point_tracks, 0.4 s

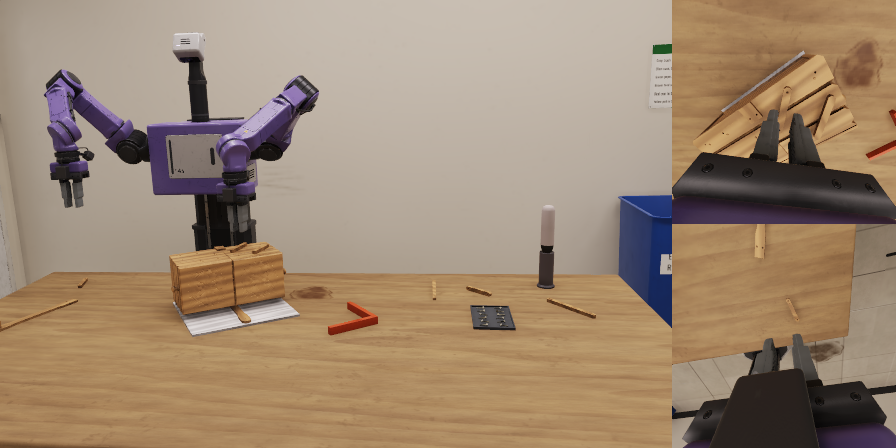R -776 -62 1826, 4 98 21, -99 1 15, 24. L -267 8 1694, 4 97 22, 94 4 -35, 18. Base. Camera 1324, -4 -98 -21
0: (67.5, 161.6, 1.800)
1: (79.6, 202.0, 1.822)
2: (65.9, 202.2, 1.829)
10: (234.5, 182.7, 1.668)
11: (243.7, 226.3, 1.688)
12: (231.7, 225.6, 1.701)
base: (0.000, 0.000, 0.000)

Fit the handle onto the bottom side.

0: (67.5, 161.7, 1.800)
1: (79.6, 202.0, 1.822)
2: (65.9, 202.2, 1.829)
10: (234.4, 182.1, 1.667)
11: (243.7, 225.6, 1.687)
12: (231.6, 225.0, 1.700)
